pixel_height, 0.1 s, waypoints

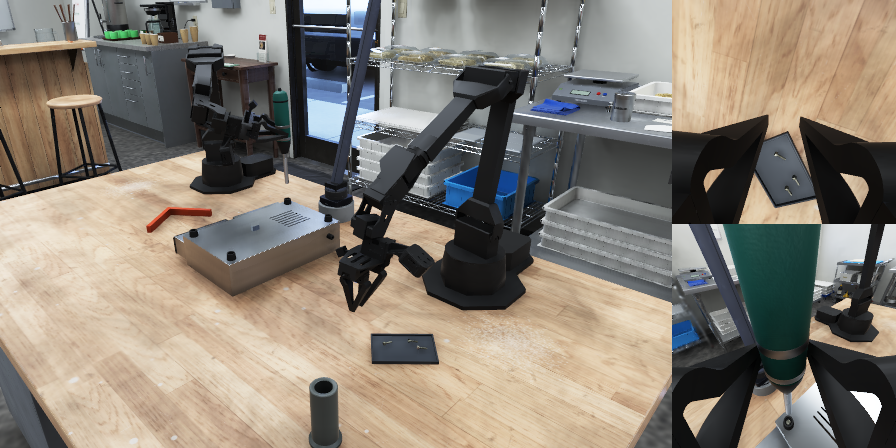R -136 326 1255, 95 30 9, 9 0 -100, 37. L 32 525 801, -18 98 -7, 51 16 84, 28. Camera 587, -1 41 91, 100 2 0

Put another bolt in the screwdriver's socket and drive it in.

R282133261500500500490 L370311056509446502499
